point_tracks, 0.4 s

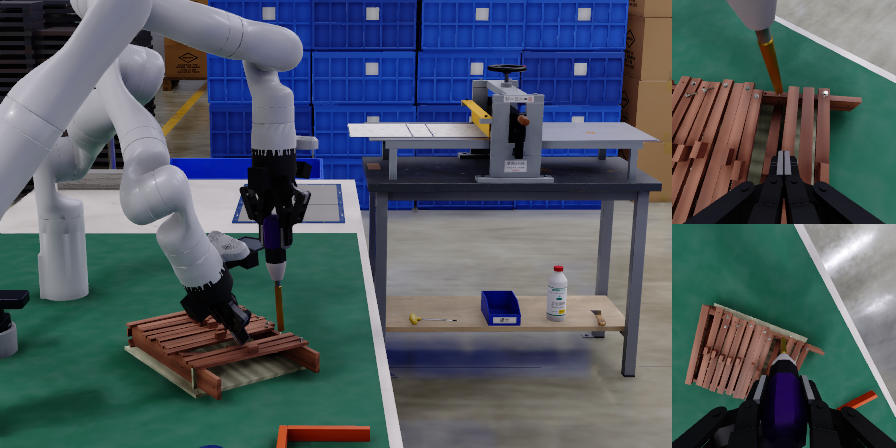R -103 16 1749, 1 98 20, 84 10 -53, 34. L -164 180 1716, 34 72 60, 68 25 -69, 0. Camera 669, 0 -97 -24
0: (273.2, 162.4, 1.724)
1: (261.9, 230.4, 1.763)
2: (287.4, 233.8, 1.735)
10: (207.4, 281.1, 1.644)
11: (240.8, 332.4, 1.709)
12: (233.4, 328.5, 1.723)

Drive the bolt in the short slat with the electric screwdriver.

0: (273.8, 162.4, 1.724)
1: (269.4, 231.5, 1.753)
2: (278.9, 232.9, 1.743)
10: (207.3, 287.6, 1.648)
11: (240.0, 338.7, 1.714)
12: (232.7, 334.6, 1.727)
